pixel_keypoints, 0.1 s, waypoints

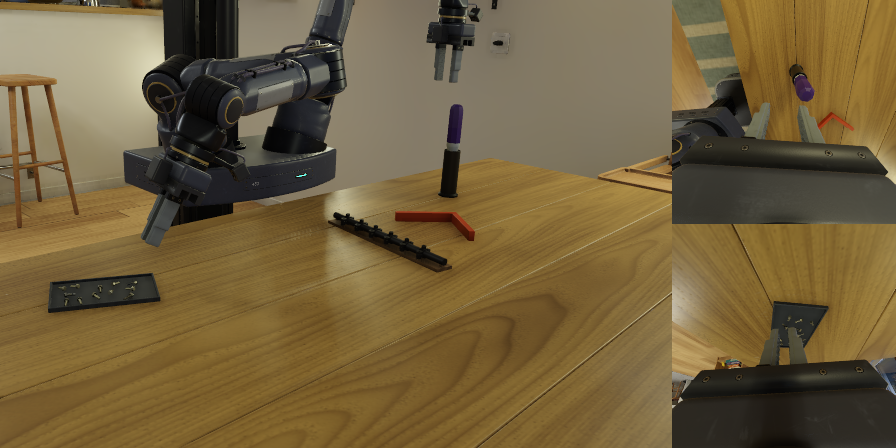R -278 18 979, -42 91 1, 56 28 -78, 11. L 261 -350 1531, -6 95 30, 58 28 -76, 38. Base. Camera 397, 5 -95 -30

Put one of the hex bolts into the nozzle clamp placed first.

R350418493312518498317528496 L614200500617281500600277500 B500501500
